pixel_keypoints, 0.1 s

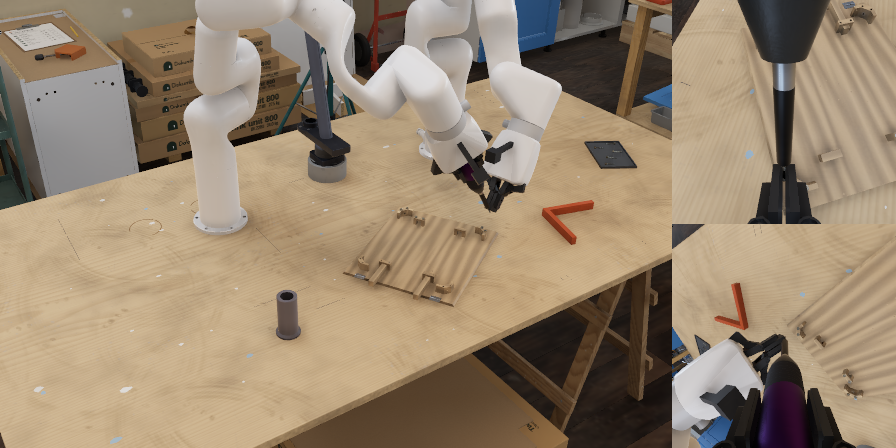R 262 -115 1553, 40 46 79, -83 54 10, 35. L 345 -52 1700, -39 92 9, -74 -36 57, 2. Camera 983, 0 -84 -54

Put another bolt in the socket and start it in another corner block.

R613363500634408501625416499 L679386499653460498660464500
